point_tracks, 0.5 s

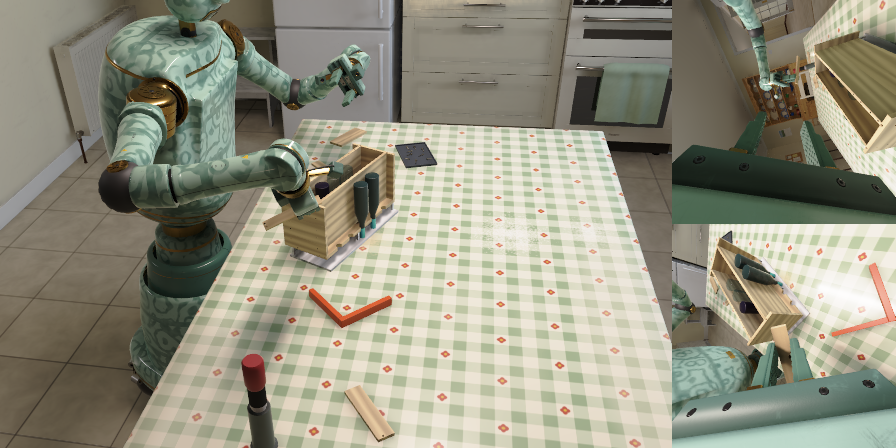R -61 -41 1418, 15 30 94, 41 84 -34, 18. L 11 -332 1741, -18 56 -81, 52 75 40, 49. Base. Camera 1723, -4 -84 -54
0: (292.9, 182.0, 1.305)
1: (301.5, 195.3, 1.424)
2: (308.9, 210.8, 1.411)
10: (347.3, 73.1, 1.838)
11: (346.3, 102.7, 1.755)
12: (332.1, 80.1, 1.728)
base: (0.000, 0.000, 0.000)

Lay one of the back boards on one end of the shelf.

0: (309.2, 157.0, 1.370)
1: (318.1, 153.5, 1.489)
2: (325.2, 167.6, 1.487)
10: (347.6, 77.3, 1.811)
11: (346.0, 106.3, 1.726)
12: (331.5, 83.0, 1.700)
